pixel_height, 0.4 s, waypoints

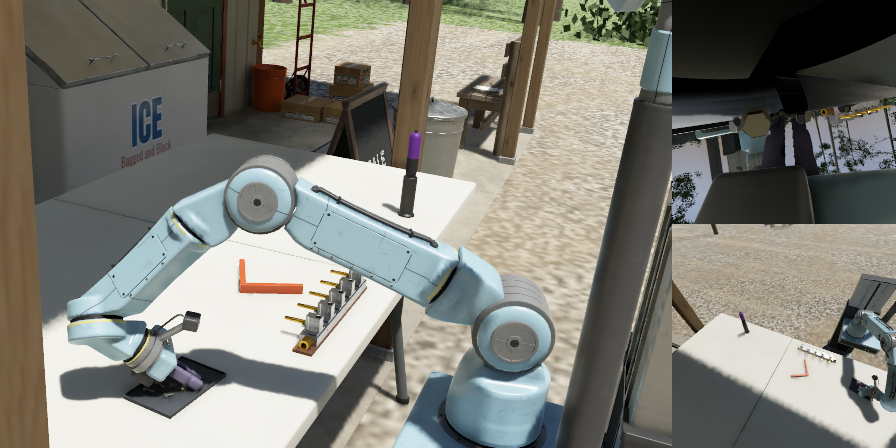R -174 702 1061, 73 64 24, -31 0 95, 8. Base. Camera 720, 3 36 93, 100 -9 0

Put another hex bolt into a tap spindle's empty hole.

R196366039497499501492 B500500500
